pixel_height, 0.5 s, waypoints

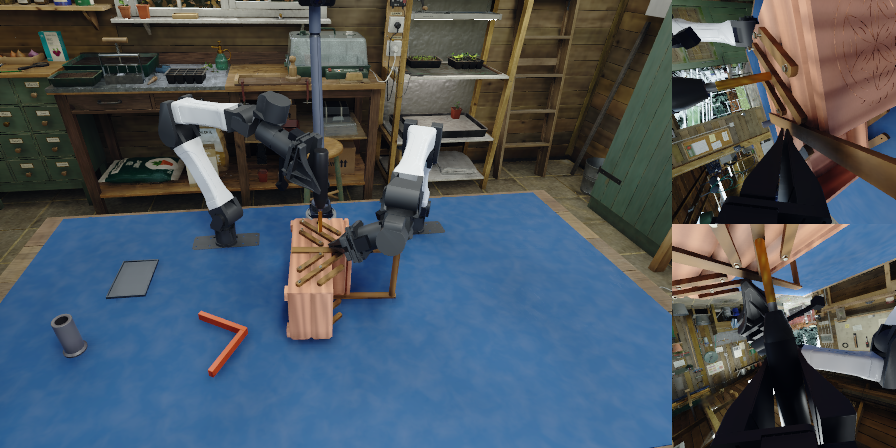R -25 454 844, 80 32 -51, 54 0 84, 35. L 7 571 775, -88 46 15, 37 84 -40, 3. Camera 744, 1 55 83, 100 -2 0

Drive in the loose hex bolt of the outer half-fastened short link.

R320184294500500500490 L332243174500500499501
